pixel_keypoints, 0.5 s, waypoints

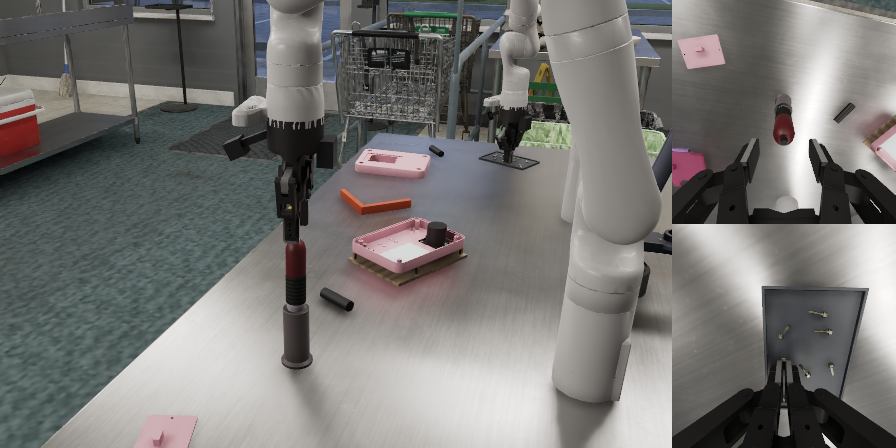R 500 -200 1891, 1 92 39, 70 -28 66, 2. L -55 -6 903, -1 92 40, 16 -39 91, 55. Camera 579, 0 -92 -39

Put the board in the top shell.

R674336500669397502671395499 L477379420481499422471530426
